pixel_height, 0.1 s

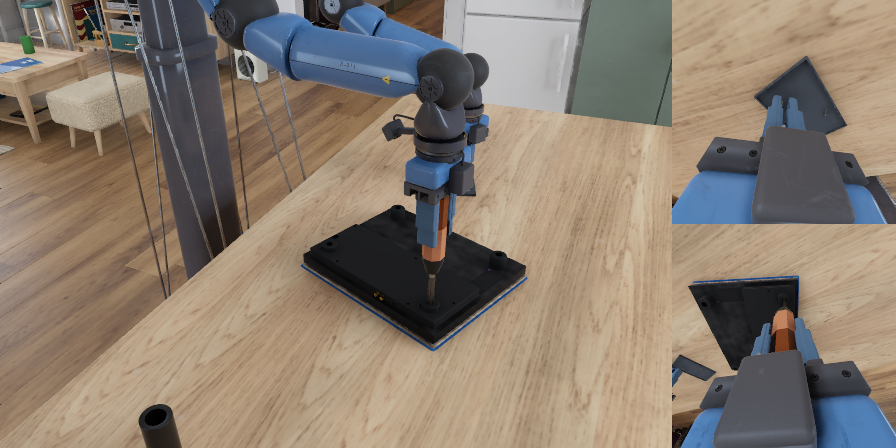R 127 455 713, 1 100 0, -64 0 -77, 31. L 268 598 1200, 0 100 -1, -83 -1 -56, 9. Base. Camera 638, -2 52 85, 100 4 0

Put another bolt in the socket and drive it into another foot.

R434234177500500500469 L462168039500500500501 B500500500
